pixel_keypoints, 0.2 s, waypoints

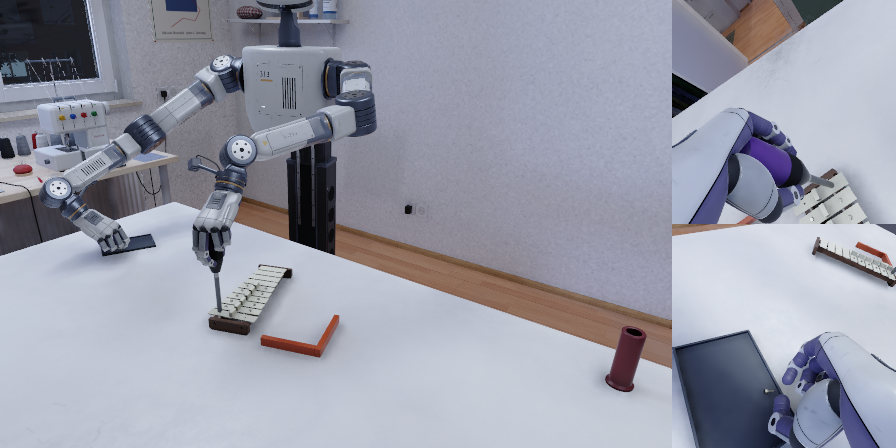R -636 70 1399, 10 77 64, 94 14 -32, 4, tips 17 33 107, 18 61 108, 6 44 74, -10 40 66, -21 39 60. L -256 68 1008, 1 92 39, 35 -37 86, 27, tips 15 -23 124, 25 -65 125, 6 -65 125, -10 -44 56, -22 -42 51. Base. Camera 617, 1 -93 -38

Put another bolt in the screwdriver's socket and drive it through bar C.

R266486500278532501287535499t500500500i500499500m500500500l500500499 L372468498383543492374552505t503465487i498515495m500514494r500500500l500500501 B500500500
